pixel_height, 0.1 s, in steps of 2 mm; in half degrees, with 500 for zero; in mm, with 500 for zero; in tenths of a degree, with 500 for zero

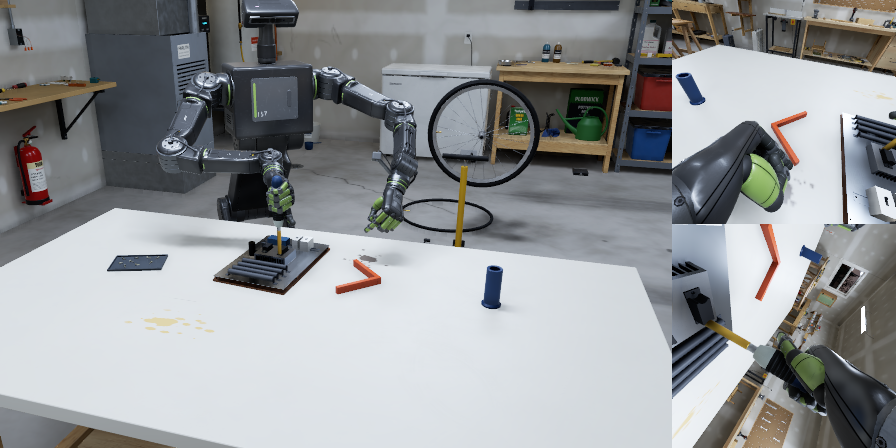R -180 532 1460, -45 28 -85, 89 8 -45, 0, tips 65 97 77, 21 31 75, 5 28 63, -11 28 61, -27 38 70. L 94 618 1561, -63 77 -9, -25 -10 96, 0, tips 21 -44 80, 17 -47 124, 6 -44 74, -10 -40 66, -22 -38 60. Base. Camera 1476, 0 36 93, 100 0 0

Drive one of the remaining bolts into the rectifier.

R266212471499500501501t499499502i500500495m500502496r499502496l500501498 L367228429500500500500t500500500i500500500m500500501r500500500l500500500 B500500500
